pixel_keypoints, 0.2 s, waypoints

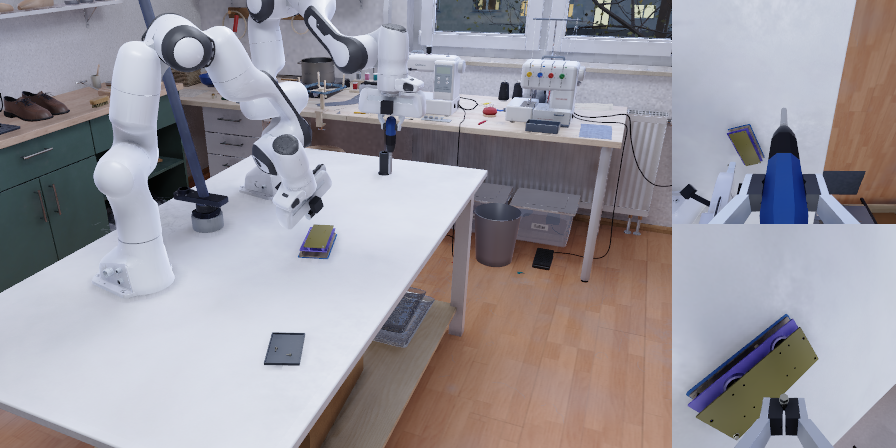R -75 -31 1807, 20 62 76, 61 -68 40, 2. L 164 -293 1836, 1 92 40, 91 16 -39, 28. Camera 1587, -2 -91 -42

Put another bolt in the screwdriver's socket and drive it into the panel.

R463456477473490486477485483 L549296473551357477544357471
